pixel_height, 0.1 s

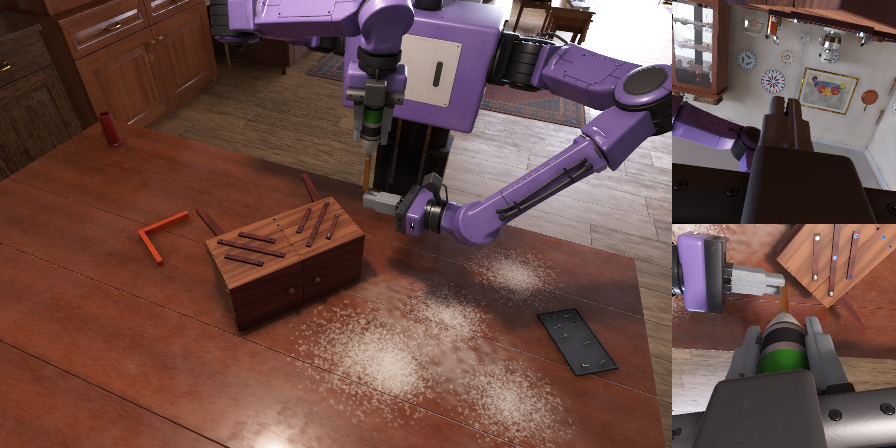R 75 403 663, 0 100 0, -99 0 12, 37. L 86 554 658, -87 14 47, -47 0 -88, 2. Base. Camera 785, 2 69 73, 100 -3 0

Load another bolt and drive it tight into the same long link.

R370132383500500500490 L369198232500500500498
